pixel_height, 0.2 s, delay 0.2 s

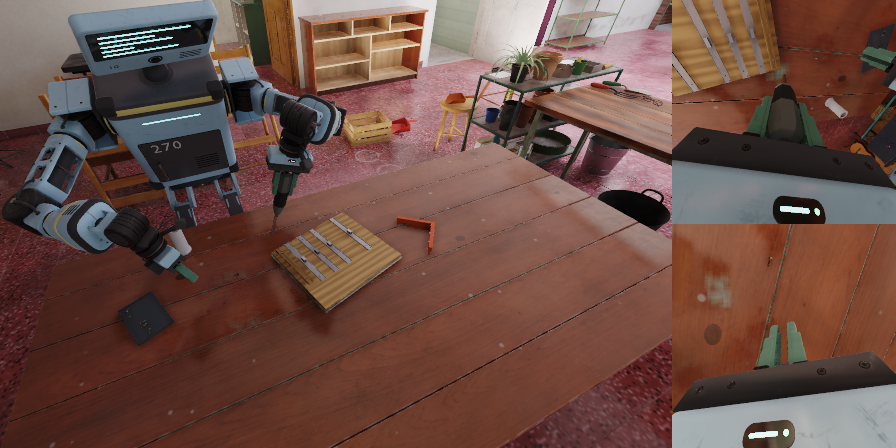R -414 672 562, 39 92 6, 76 -28 -58, 10. L -163 511 732, -31 95 -6, -91 -31 -29, 34. Base. Camera 766, -2 66 75, 100 3 0

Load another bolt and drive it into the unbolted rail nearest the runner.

R165295083482452519500 L291185243508490472466 B500500500
